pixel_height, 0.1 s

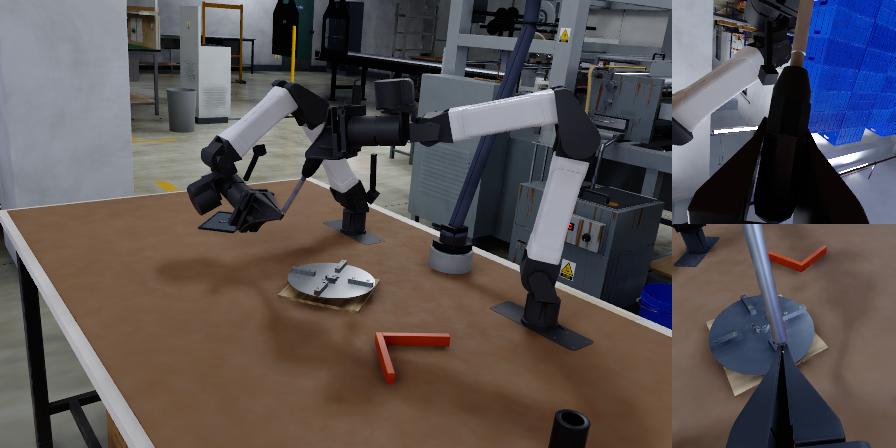R -96 395 1248, 63 37 -68, -68 -17 -71, 1. L -28 255 1216, -89 15 44, -45 -3 -89, 29. Camera 531, 2 31 95, 100 -6 0

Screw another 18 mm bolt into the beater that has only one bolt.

R278213136500500500499 L313153277500500500489
